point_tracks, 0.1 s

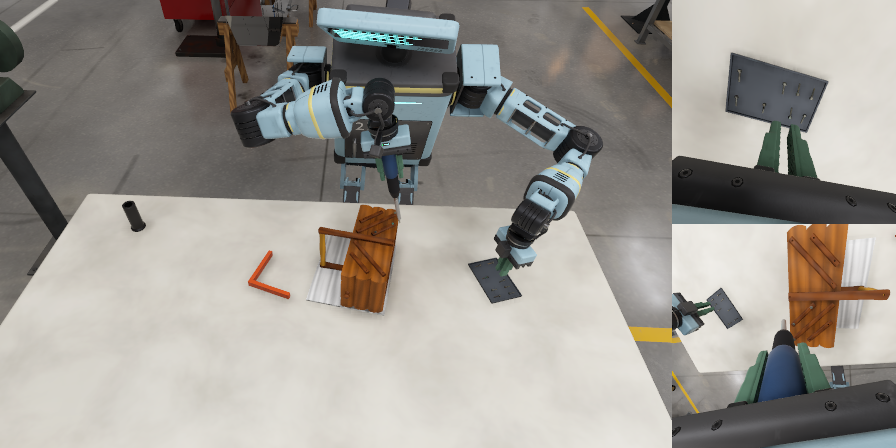R 138 -125 1101, 22 69 69, -97 12 19, 34. L 465 127 1242, -7 69 72, 30 70 -65, 10. Base. Camera 1823, 0 -70 -71
0: (383.6, 132.4, 1.018)
1: (401.4, 171.0, 1.096)
2: (379.7, 174.0, 1.106)
10: (516.9, 239.6, 1.156)
11: (504.2, 272.4, 1.232)
12: (498.4, 264.1, 1.252)
base: (0.000, 0.000, 0.000)

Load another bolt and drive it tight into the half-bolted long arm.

0: (374.5, 127.7, 1.005)
1: (380.0, 169.0, 1.090)
2: (371.5, 169.4, 1.092)
10: (512.8, 247.4, 1.165)
11: (503.8, 279.7, 1.240)
12: (497.5, 271.7, 1.260)
